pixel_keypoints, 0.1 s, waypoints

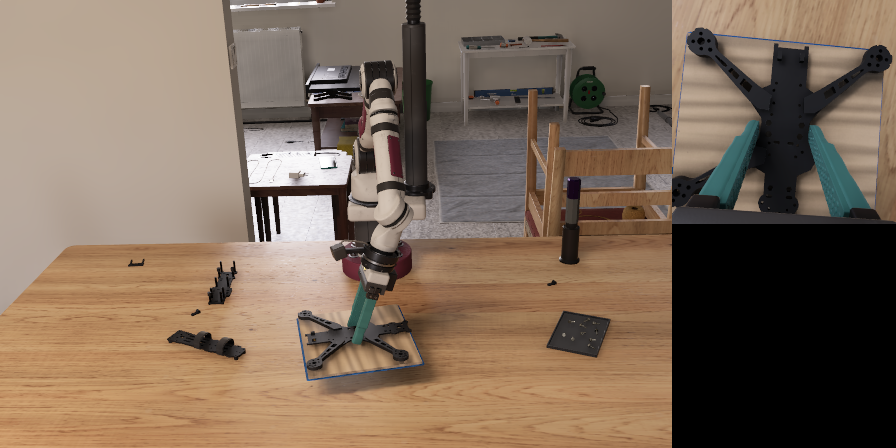R 37 202 1480, -28 91 32, -12 -36 92, 53. Camera 830, -6 -92 -38

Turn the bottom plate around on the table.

R538592507522685510516661503
